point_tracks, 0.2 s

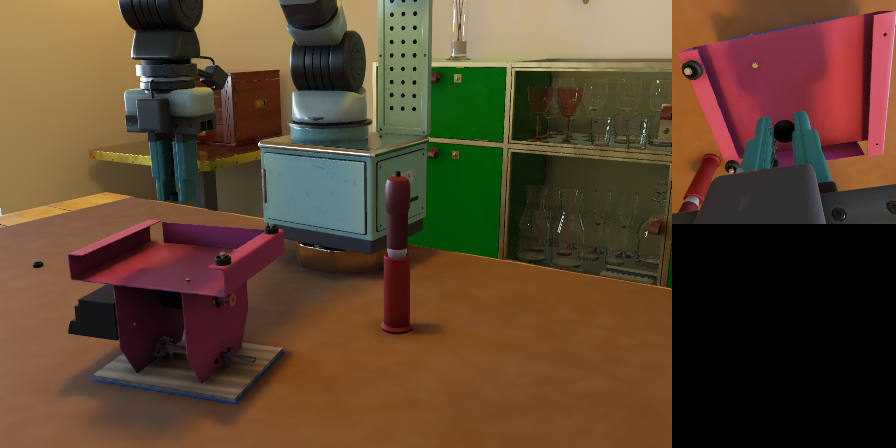R -195 -41 832, 2 97 26, -95 -7 31, 18. Camera 417, -2 -97 -26
0: (167.8, 90.0, 0.801)
1: (189.5, 190.2, 0.826)
2: (162.3, 188.7, 0.838)

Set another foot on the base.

0: (123.5, 99.7, 0.796)
1: (144.9, 200.1, 0.822)
2: (121.4, 198.7, 0.832)
